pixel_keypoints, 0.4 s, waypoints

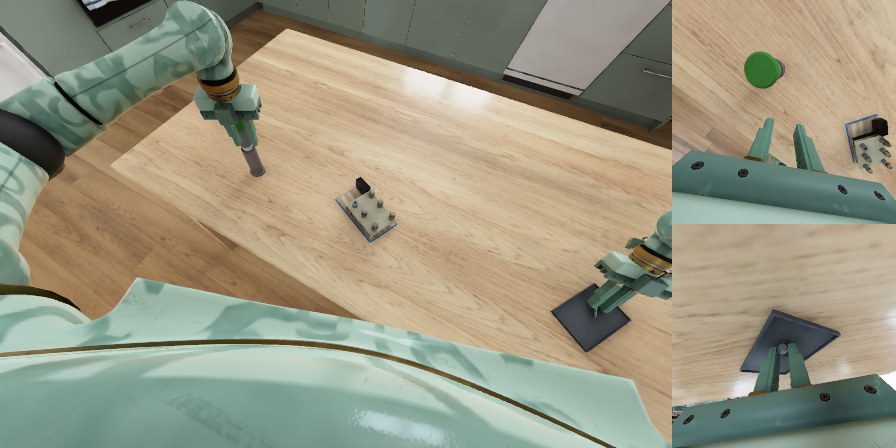R 611 185 557, -22 82 53, 91 36 -18, 14. L -210 -197 562, 0 45 89, 100 0 0, 29. Base. Camera 601, 0 -46 -89

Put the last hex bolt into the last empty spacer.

R816554455761609465773615468 L388300500 B500500500
